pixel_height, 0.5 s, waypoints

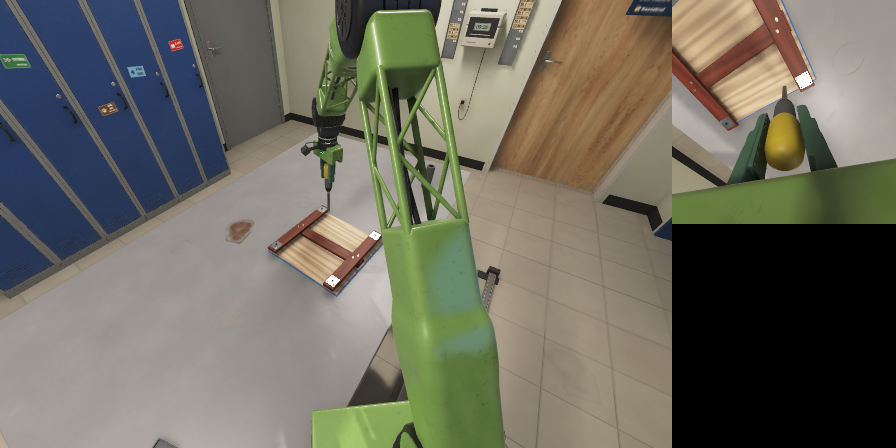R -31 543 847, -2 100 -3, -60 1 80, 34. Base. Head -5 42. Camera 748, 0 67 74, 100 0 0

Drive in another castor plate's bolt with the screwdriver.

R323178201501500500488 B500500500 E501500
